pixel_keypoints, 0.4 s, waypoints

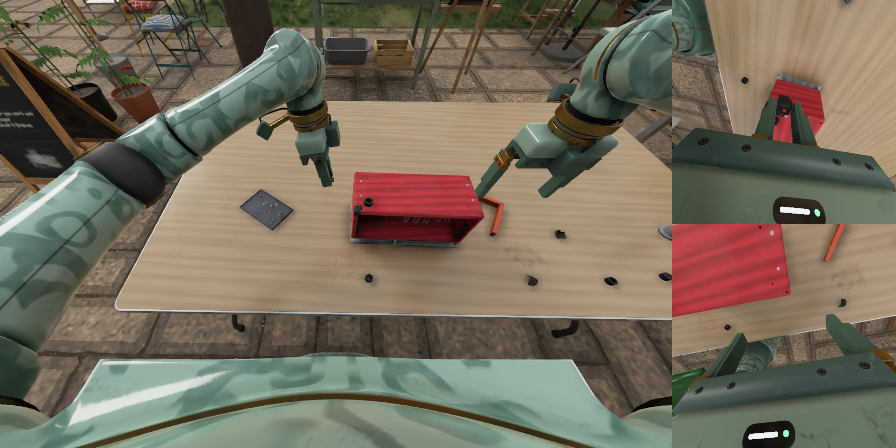R 331 -63 415, 0 54 84, 100 0 0, 110. L -20 -104 493, 20 63 75, 6 -77 63, 21. Base. Head 0 57. Camera 586, 0 -54 -84

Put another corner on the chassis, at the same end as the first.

R733362504641448503711448503 L475350502491420498489435506 B537468501
